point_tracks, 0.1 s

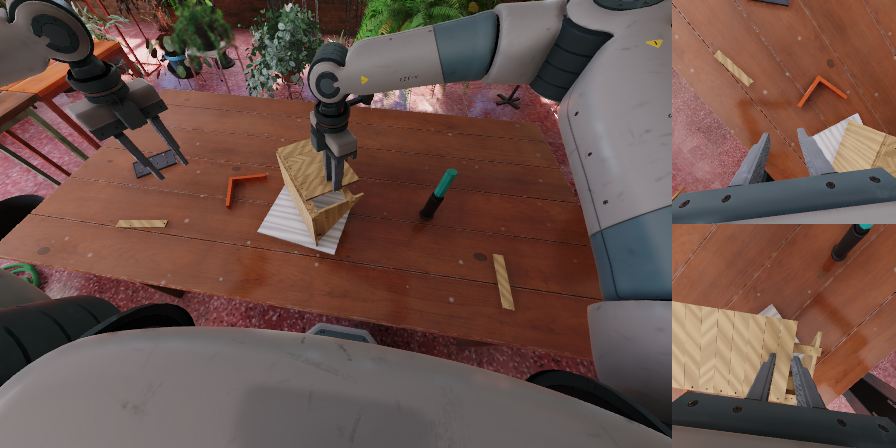R -7 -114 594, 0 53 85, 46 75 -47, 30. L -392 -137 529, 0 53 85, 63 -66 41, 50. Base. Camera 634, 0 -53 -85
0: (331.8, 142.2, 0.492)
1: (328.3, 174.0, 0.606)
2: (336.8, 186.4, 0.582)
10: (129.4, 118.1, 0.427)
11: (182.5, 157.1, 0.544)
12: (154.7, 173.7, 0.515)
base: (0.000, 0.000, 0.000)

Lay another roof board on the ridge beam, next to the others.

0: (331.4, 140.5, 0.489)
1: (326.8, 171.0, 0.605)
2: (337.7, 187.0, 0.575)
